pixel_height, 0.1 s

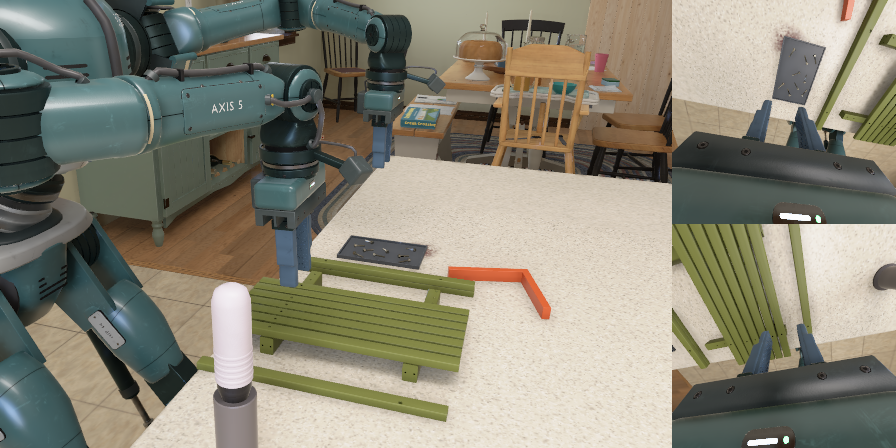R -41 318 664, 4 100 -1, -29 1 -96, 36. L 87 282 1044, 0 100 0, -29 0 -96, 34. Base. Camera 452, 1 36 93, 100 -2 0

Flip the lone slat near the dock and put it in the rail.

R283272137501501504500 L381157171 B500500500
